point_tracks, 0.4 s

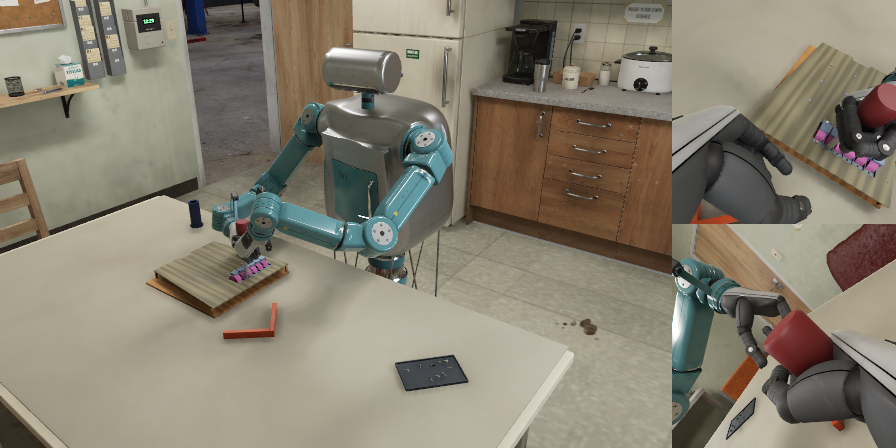R -202 48 1626, 94 15 -30, -33 47 -81, 0, tips 35 65 102, 20 39 66, 5 38 65. L -200 76 1536, 30 31 90, 84 -54 -9, 14, tips 15 -26 124, 15 -68 125, 7 -44 74. Base. Camera 899, -3 -90 -43
0: (226.2, 233.3, 1.661)
1: (265.3, 238.3, 1.634)
2: (262.3, 241.8, 1.618)
3: (0.035, 0.065, 0.102)
4: (0.020, 0.039, 0.066)
5: (0.005, 0.038, 0.065)
10: (240.2, 238.4, 1.428)
11: (265.6, 247.9, 1.535)
12: (255.0, 254.7, 1.538)
13: (0.015, -0.026, 0.124)
14: (0.015, -0.068, 0.125)
15: (0.007, -0.044, 0.074)
base: (0.000, 0.000, 0.000)

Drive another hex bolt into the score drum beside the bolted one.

0: (226.4, 234.3, 1.663)
1: (265.4, 238.9, 1.635)
2: (262.4, 242.4, 1.619)
3: (0.034, 0.067, 0.101)
4: (0.021, 0.047, 0.057)
5: (0.005, 0.046, 0.058)
10: (240.2, 238.5, 1.428)
11: (265.5, 247.9, 1.535)
12: (255.0, 254.8, 1.538)
13: (0.015, -0.027, 0.124)
15: (0.006, -0.044, 0.074)
